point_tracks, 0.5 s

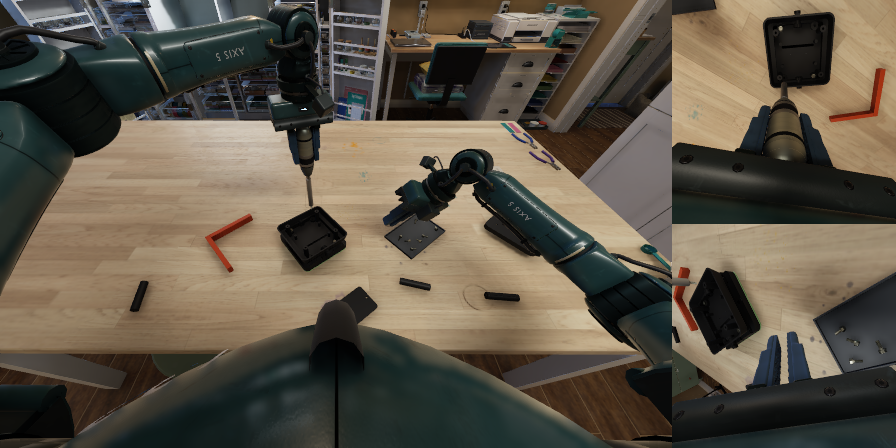R 134 -9 580, -56 47 69, 81 12 57, 10. L -65 -147 511, 0 67 74, -94 25 -23, 33. Base. Head 0 48. Camera 1272, 0 -67 -74
0: (430.6, 192.0, 0.498)
1: (385.6, 218.5, 0.572)
2: (393.8, 220.1, 0.589)
10: (298.4, 95.1, 0.421)
11: (292.8, 157.0, 0.505)
12: (316.5, 152.4, 0.517)
base: (0.000, 0.000, 0.000)
head: (0.002, 0.839)

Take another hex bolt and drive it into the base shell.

0: (435.5, 169.9, 0.522)
1: (408.4, 205.4, 0.614)
2: (419.5, 209.2, 0.611)
10: (298.3, 94.5, 0.421)
11: (300.2, 155.1, 0.508)
12: (309.2, 153.3, 0.512)
